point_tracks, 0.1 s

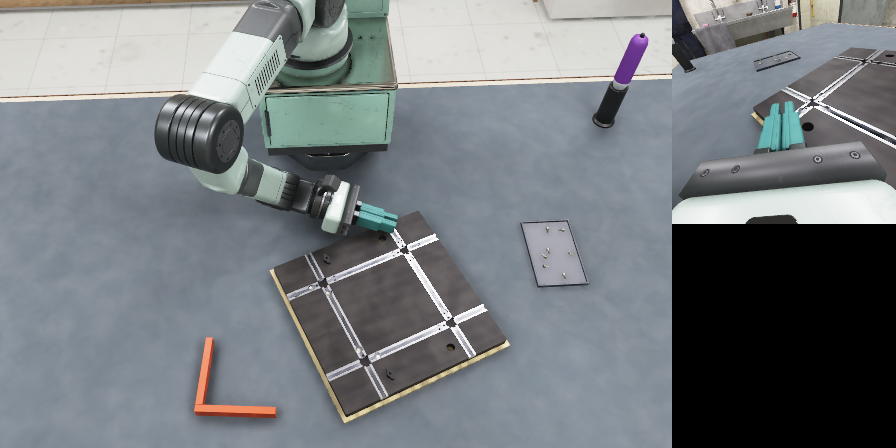R 103 -2 1274, 95 29 5, -21 79 -57, 6. Camera 1071, 0 -58 -81
0: (328.7, 203.6, 1.268)
1: (389.6, 216.8, 1.282)
2: (387.3, 227.3, 1.267)

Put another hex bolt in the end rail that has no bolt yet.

0: (328.7, 203.6, 1.268)
1: (390.3, 213.5, 1.286)
2: (386.6, 230.7, 1.262)
